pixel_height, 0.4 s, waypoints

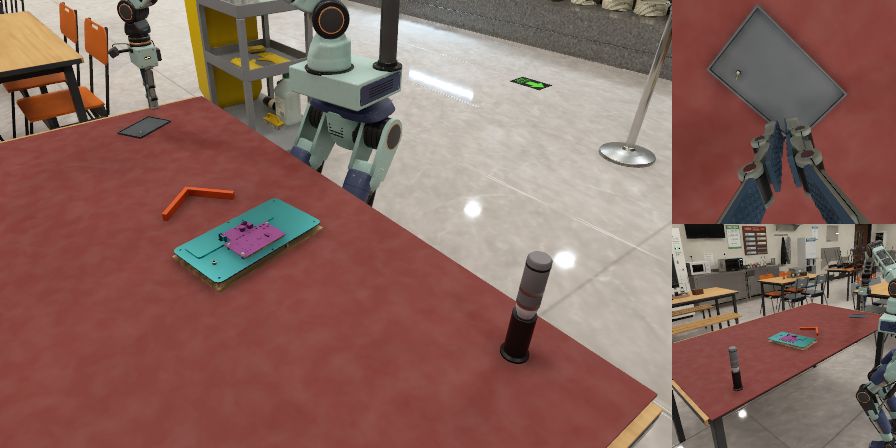R -594 593 1582, 0 100 -1, -56 1 83, 6. Base. Camera 671, 0 56 83, 100 1 0

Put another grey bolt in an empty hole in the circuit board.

R155089137489484495494
